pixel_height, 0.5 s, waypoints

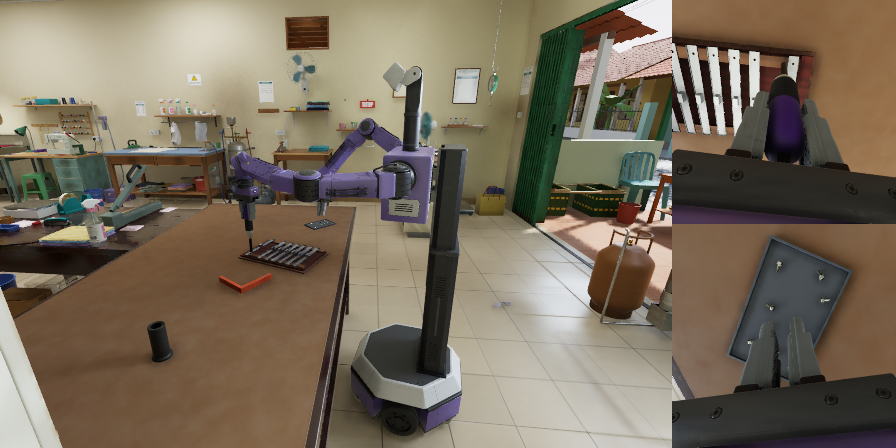R -84 522 1687, -10 94 -33, -95 1 31, 14. L -352 392 1237, 0 100 1, -86 -1 52, 30. Base. Camera 581, 0 33 95, 100 0 0

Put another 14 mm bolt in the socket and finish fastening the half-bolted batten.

R320213059 L247217182500500500470 B500500500
